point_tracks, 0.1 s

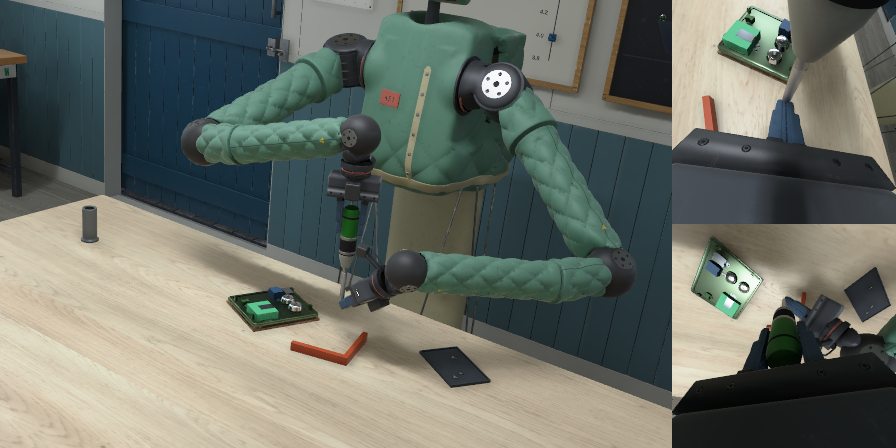R 30 9 1811, -10 93 35, 99 14 -9, 36. L 23 177 1863, -59 39 71, 72 -15 68, 0. Base. Camera 898, 9 -93 -35
0: (354.7, 174.5, 1.770)
1: (336.0, 225.2, 1.814)
2: (361.5, 228.8, 1.809)
10: (378.8, 284.3, 1.778)
11: (348.3, 301.2, 1.870)
12: (342.0, 303.1, 1.856)
base: (0.000, 0.000, 0.000)

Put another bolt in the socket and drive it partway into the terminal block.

0: (354.5, 174.3, 1.770)
1: (338.6, 225.6, 1.813)
2: (359.6, 228.3, 1.809)
10: (378.8, 284.1, 1.778)
11: (348.1, 300.9, 1.869)
12: (341.8, 302.9, 1.856)
